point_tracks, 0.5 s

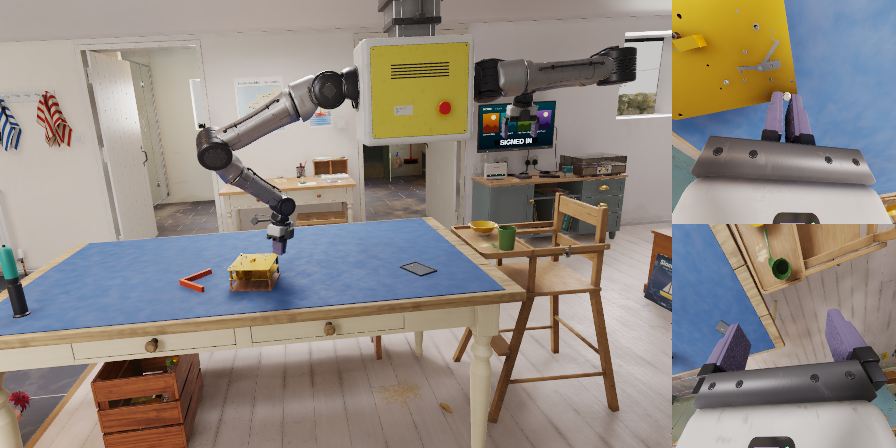R 688 -340 1634, 7 90 42, 100 -3 -9, 94. L -205 94 1575, -10 94 33, 44 -26 86, 8. Base. Camera 587, -5 -96 -26
0: (521.8, 99.8, 1.583)
1: (502.6, 133.3, 1.639)
2: (533.9, 131.7, 1.629)
10: (280.2, 217.9, 1.535)
11: (280.4, 247.9, 1.587)
12: (276.1, 250.3, 1.563)
base: (0.000, 0.000, 0.000)

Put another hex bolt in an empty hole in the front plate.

0: (521.8, 99.8, 1.583)
1: (502.6, 133.3, 1.639)
2: (534.0, 131.7, 1.629)
10: (286.9, 221.5, 1.527)
11: (280.9, 249.7, 1.584)
12: (277.8, 251.4, 1.567)
